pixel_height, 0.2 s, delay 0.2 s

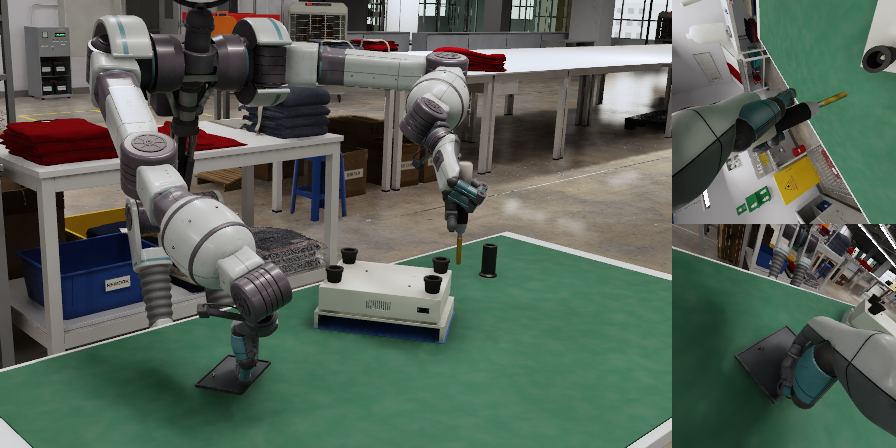R -158 709 1460, -5 100 0, -10 0 100, 0, tips 24 50 133, 28 66 135, 9 54 85. L 340 400 1682, 86 46 -23, 37 -23 90, 0, tips 85 -118 98, 31 -50 99, 7 -51 90. Base. Camera 715, 1 26 97, 100 -3 0

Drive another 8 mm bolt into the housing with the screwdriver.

R248370025500500500501t500501500i500499499m500500500 L492202316500500501500t498499501i500500493m501498494 B500500500
